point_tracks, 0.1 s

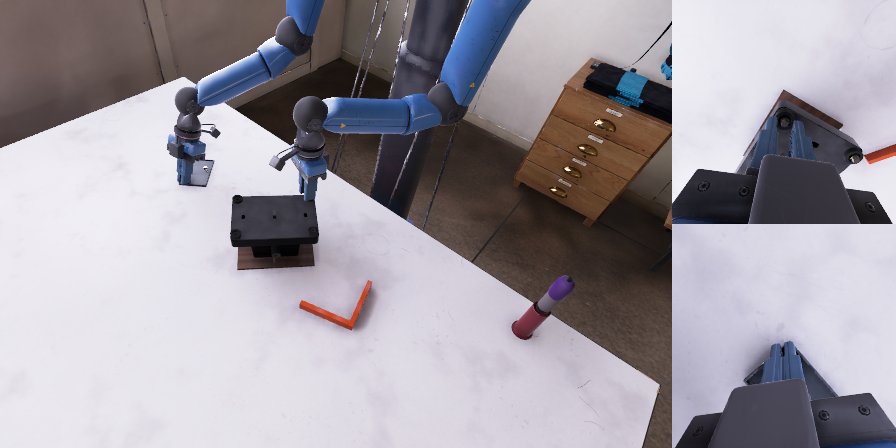R -434 -131 1150, -26 82 50, -85 -45 29, 4. L -72 -81 1010, -9 66 74, 46 69 -56, 18. Base. Camera 835, 9 -66 -75
0: (186.3, 138.1, 1.090)
1: (186.1, 178.9, 1.147)
2: (180.0, 175.5, 1.154)
10: (308.2, 152.9, 0.920)
11: (309.6, 195.8, 0.999)
12: (303.2, 186.0, 1.020)
base: (0.000, 0.000, 0.000)

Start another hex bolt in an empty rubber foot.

0: (185.7, 136.1, 1.084)
1: (185.1, 176.9, 1.142)
2: (179.9, 174.1, 1.148)
10: (307.8, 150.8, 0.916)
11: (309.4, 193.9, 0.995)
12: (302.9, 184.2, 1.016)
